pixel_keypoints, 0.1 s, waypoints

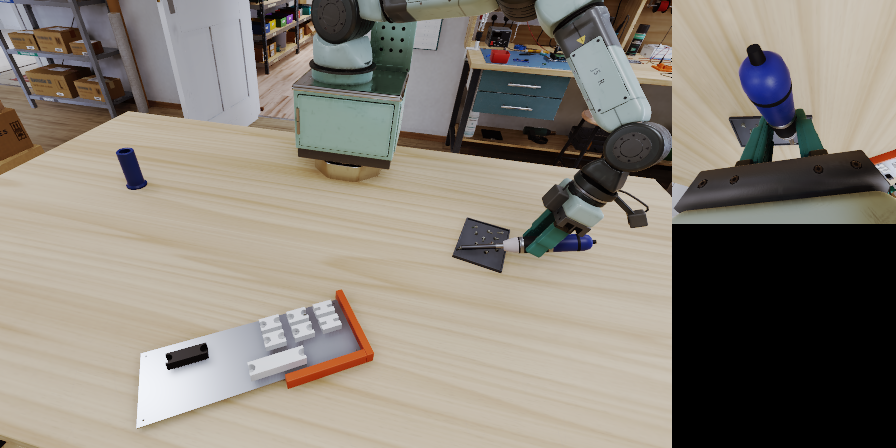R 383 36 680, -34 69 64, -27 58 -77, 32. Camera 1247, 3 -79 -61

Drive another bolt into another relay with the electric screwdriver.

R739445535692512507695521544
